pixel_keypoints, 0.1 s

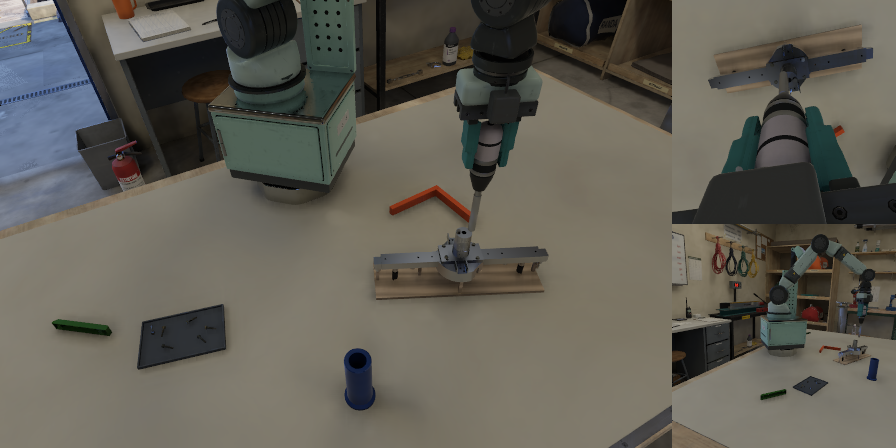R 213 -98 644, 7 73 68, -100 5 5, 36. Camera 670, -7 -73 -68

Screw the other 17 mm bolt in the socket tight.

R642303523637416521623417518
